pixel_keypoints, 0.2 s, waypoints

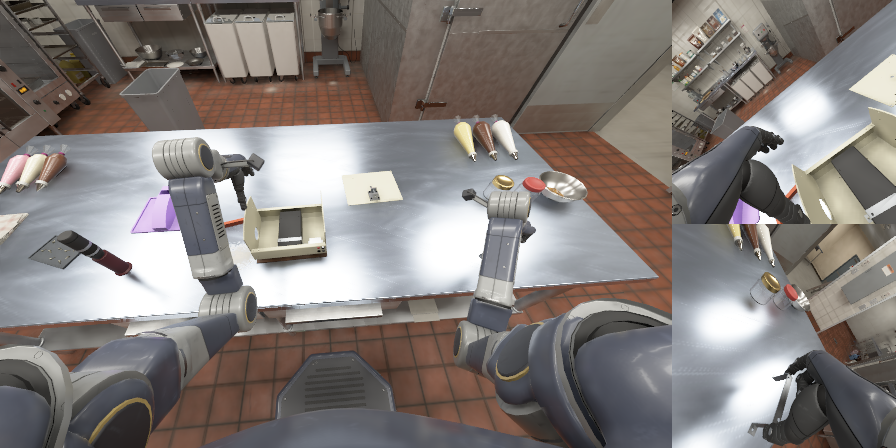R 479 55 664, 11 72 69, 85 -43 31, 49, tips 15 4 125, 15 91 126, 6 45 62, -10 43 56, -22 42 51. L -242 -97 607, -1 52 85, 7 85 -52, 96, tips 15 12 123, 21 -106 124, 4 -106 125, -13 -107 122, -28 -104 102. Base. Camera 671, 0 -59 -80

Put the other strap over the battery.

R685463439659519449671507443t501522499i501478499m500500500r500500500l500500500 L393393500407471500413422500t500500500 B500500500
